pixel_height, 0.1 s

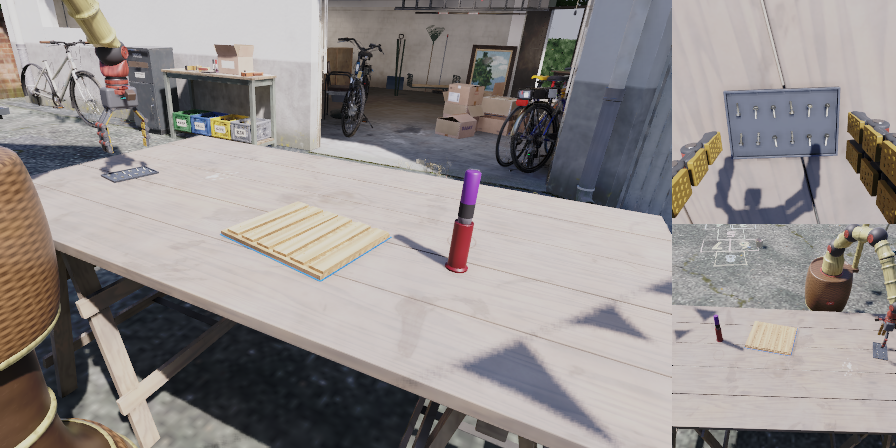R -652 336 1299, 0 100 0, -63 0 -78, 110. Base. Camera 437, 2 41 91, 100 -4 0

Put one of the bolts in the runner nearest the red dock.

R123150083500497501460 B500500500
